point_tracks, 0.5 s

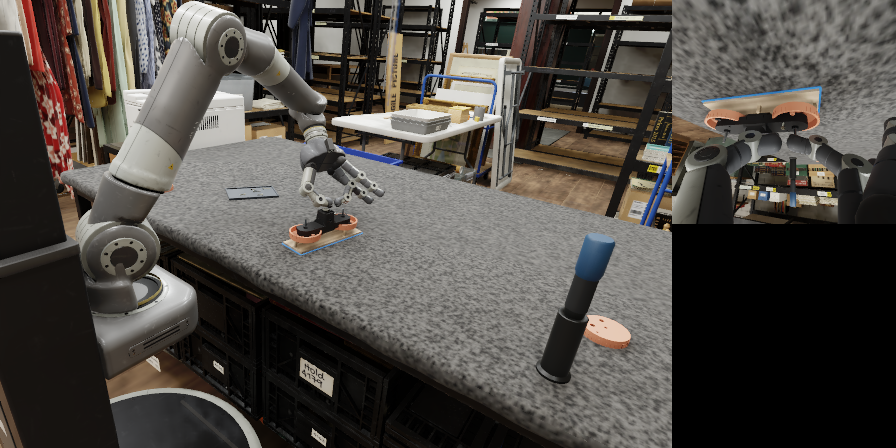R -5 -47 1010, 25 95 -21, 88 -13 46, 5, tips 0 -15 157, 30 125 157, 0 13 160, -30 123 159. Base. Camera 427, 7 -92 -40
0: (321.4, 160.2, 1.035)
1: (328.6, 204.8, 1.004)
2: (337.5, 203.7, 1.016)
3: (0.000, -0.015, 0.157)
4: (0.030, 0.125, 0.157)
5: (0.000, 0.013, 0.160)
6: (-0.030, 0.123, 0.159)
base: (0.000, 0.000, 0.000)

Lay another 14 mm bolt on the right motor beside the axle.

0: (316.1, 153.6, 1.032)
1: (323.8, 199.0, 1.009)
2: (332.6, 197.7, 1.022)
3: (0.000, -0.015, 0.158)
6: (-0.030, 0.125, 0.157)
